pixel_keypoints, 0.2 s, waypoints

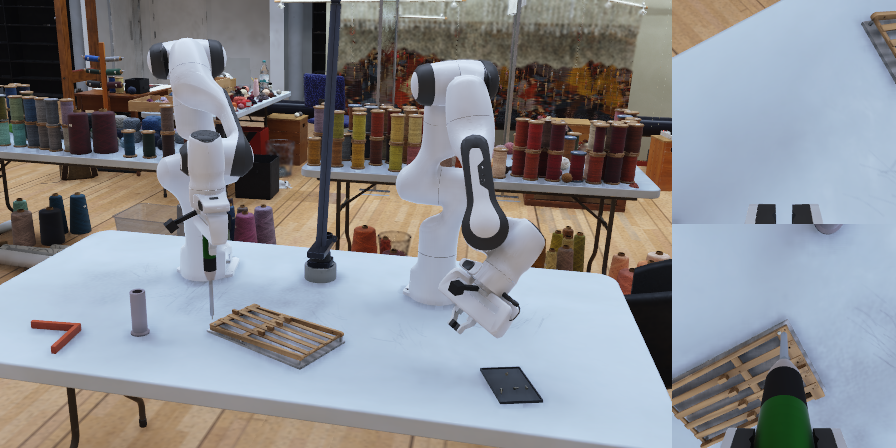R -315 57 1733, -2 96 29, -42 -27 87, 32. L 277 232 1596, -63 78 4, -52 -46 72, 9. Camera 808, 2 -95 -30

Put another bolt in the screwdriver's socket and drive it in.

R372465501375536509373533493 L656589495624648501635661499
